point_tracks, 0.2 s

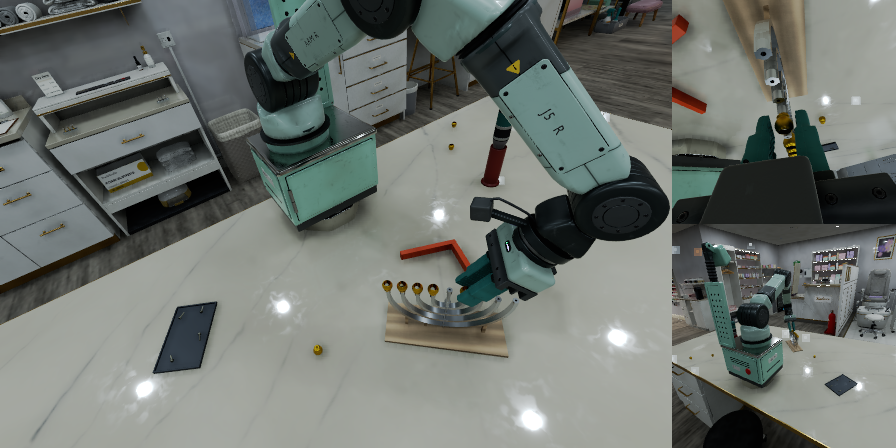R 211 104 482, -38 60 71, -20 69 -69, 23. Camera 1330, -15 -72 -68
0: (530.2, 247.6, 0.397)
1: (465.9, 277.1, 0.497)
2: (468.8, 300.1, 0.467)

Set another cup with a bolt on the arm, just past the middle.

0: (530.2, 247.7, 0.397)
1: (466.2, 279.5, 0.494)
2: (468.4, 297.4, 0.471)
